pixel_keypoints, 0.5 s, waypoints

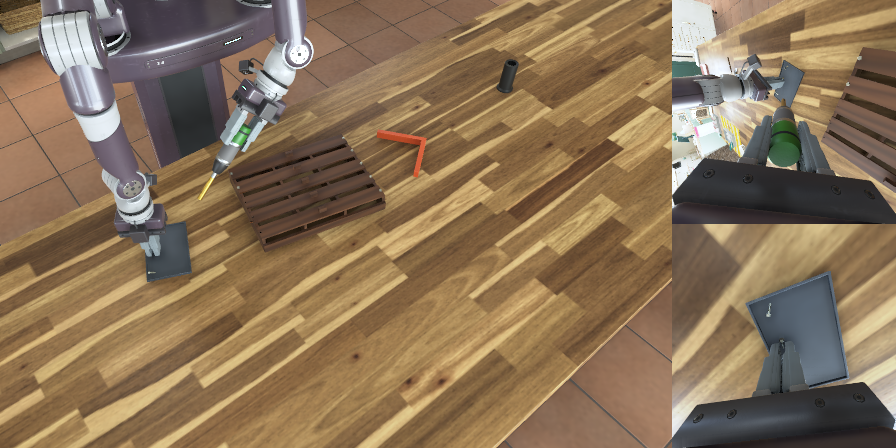R -408 54 1246, -1 63 78, 99 -7 7, 6. L -211 -175 1169, -57 77 27, 65 22 73, 33. Base. Camera 1022, 1 -63 -77

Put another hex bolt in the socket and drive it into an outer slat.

R303484502310536501325534502 L430303500403376489395371510 B500500500
